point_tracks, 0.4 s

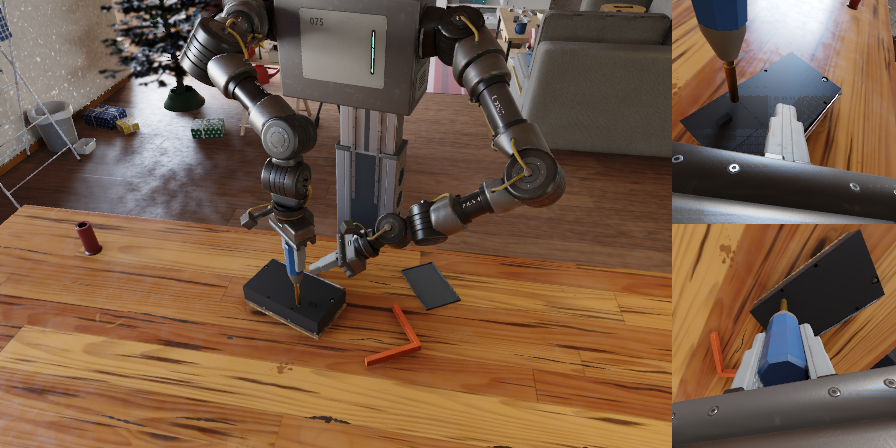R -88 77 1018, 2 78 62, -58 -50 65, 34. L -48 105 1123, -86 43 29, -4 -62 79, 0. Base. Camera 892, -2 -78 -62
0: (289.5, 214.2, 0.943)
1: (300.6, 265.7, 1.000)
2: (287.4, 251.9, 1.035)
10: (359.0, 246.5, 1.088)
11: (314.7, 264.6, 1.131)
12: (314.8, 270.4, 1.115)
base: (0.000, 0.000, 0.000)

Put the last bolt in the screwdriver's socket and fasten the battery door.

0: (289.9, 216.6, 0.947)
1: (296.6, 263.3, 1.015)
2: (291.8, 258.2, 1.028)
10: (359.0, 246.8, 1.088)
11: (314.7, 264.9, 1.131)
12: (314.8, 270.7, 1.115)
